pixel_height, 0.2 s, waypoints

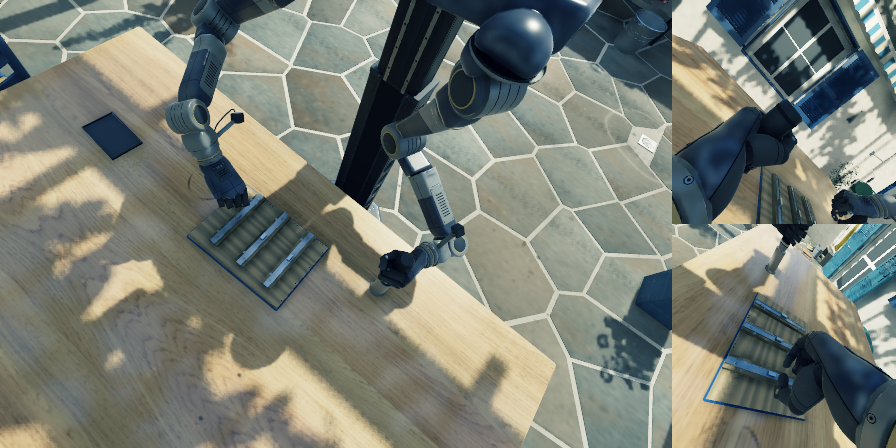R -127 814 439, 0 100 0, 67 0 -74, 2, tips 17 35 106, 18 60 108, 6 43 74, -10 41 66, -21 39 59. L 210 725 256, -98 -6 18, 17 14 98, 0, tips 36 -65 102, 19 -35 71, 5 -34 71, -9 -30 67, -21 -29 66. Base. Camera 907, 15 89 42, 99 -17 0

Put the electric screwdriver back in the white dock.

R234197093t500500500i500500500m500500500l500500500 L372260182500500501500t496520515i501494525m500493514r499495504l499495496 B500500500
